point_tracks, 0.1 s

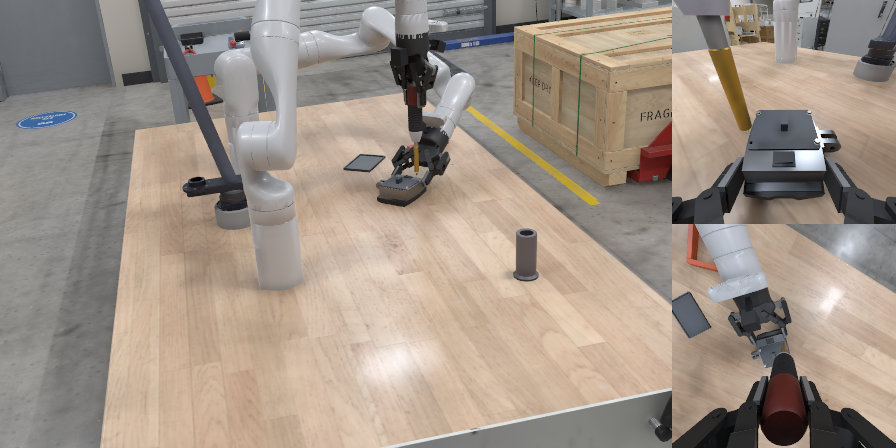R 182 -296 1819, 8 91 41, 63 27 -72, 33. L 185 -114 1947, -47 76 -45, -82 -18 55, 77. Camera 753, -9 -91 -41
0: (411.6, 42.6, 1.769)
1: (405.7, 93.0, 1.838)
2: (422.1, 96.5, 1.799)
10: (430.0, 141.9, 2.001)
11: (393.1, 173.9, 1.974)
12: (427.1, 179.6, 1.920)

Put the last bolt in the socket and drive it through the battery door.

0: (411.5, 44.8, 1.770)
1: (407.1, 95.4, 1.835)
2: (420.5, 98.3, 1.803)
10: (429.7, 142.5, 2.000)
11: (394.1, 174.8, 1.971)
12: (425.5, 179.9, 1.922)
